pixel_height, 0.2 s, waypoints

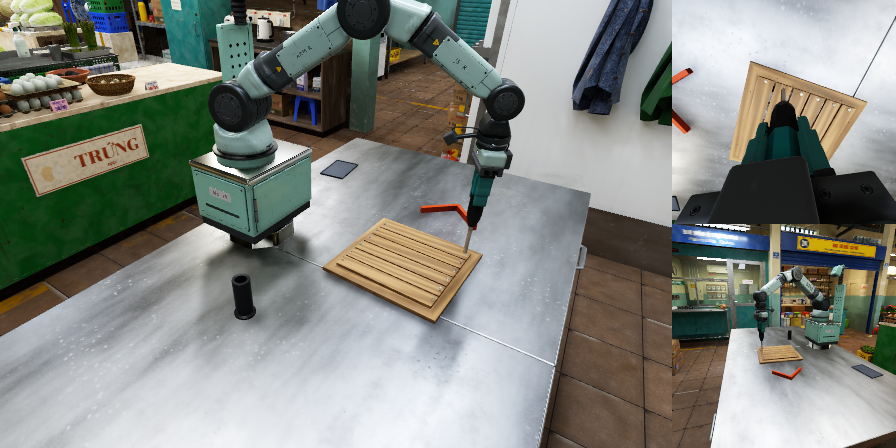R 341 429 818, -1 100 0, -11 0 -99, 32. Camera 649, 1 53 85, 100 -2 0

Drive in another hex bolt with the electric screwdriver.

R474201205500500500490
